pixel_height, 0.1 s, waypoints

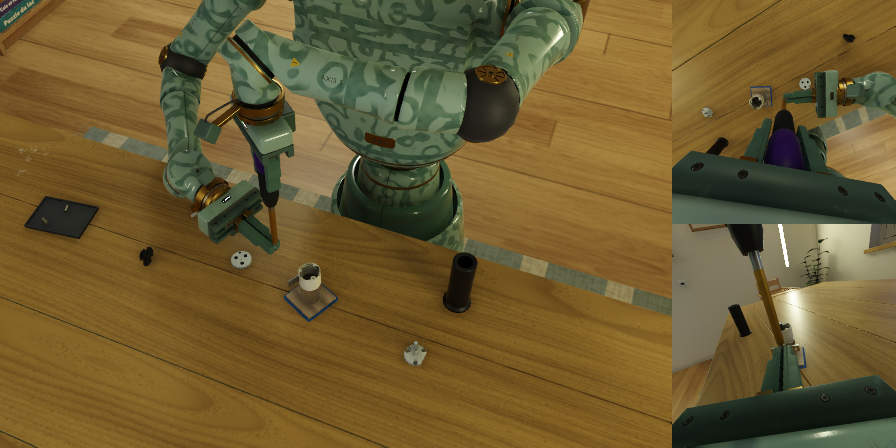R -123 912 728, 74 14 -66, -66 0 -75, 2. L -113 736 721, -1 100 -1, -46 0 89, 35. Base. Camera 989, -1 76 65, 100 1 0

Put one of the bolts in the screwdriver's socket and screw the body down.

R269243078501500500501 L264172254500500500466 B500500500
